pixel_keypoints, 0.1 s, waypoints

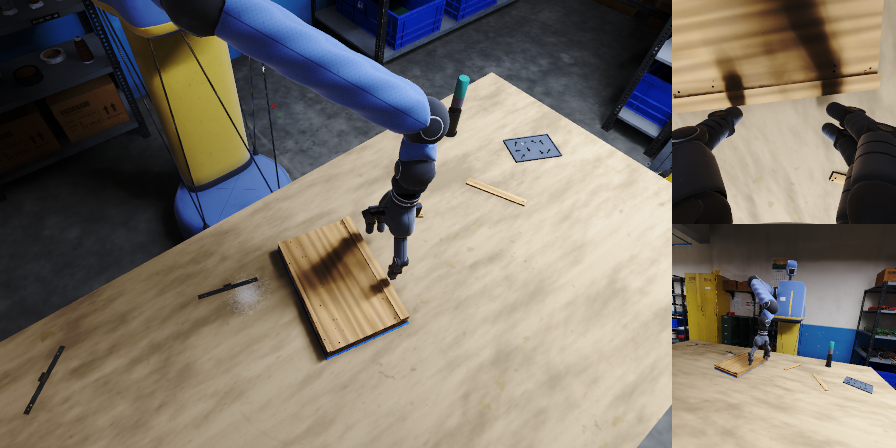R 115 58 1064, -14 62 77, -25 -78 58, 110, tips 0 -67 177, 15 66 178, -15 65 178. Base. Camera 954, 1 -60 -80

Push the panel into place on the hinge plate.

R562501523560583518541515521t500500500i500500500m500500500 B500501500
